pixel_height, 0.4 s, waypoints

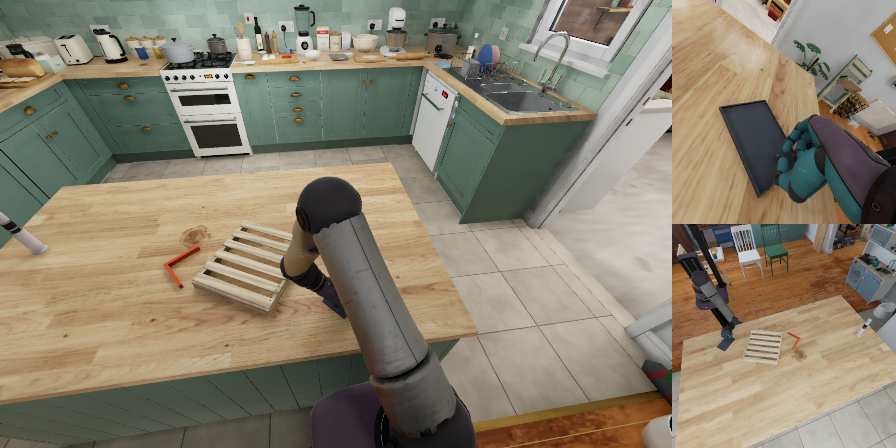R 10 784 424, 4 100 0, 99 -4 -11, 1, tips 18 35 106, 18 59 108, 6 43 74, -10 40 66, -22 39 59. Base. Camera 809, 0 71 71, 100 0 0

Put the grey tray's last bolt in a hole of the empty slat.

R337302020500559500499i500499500m500500500r500500500l500500500
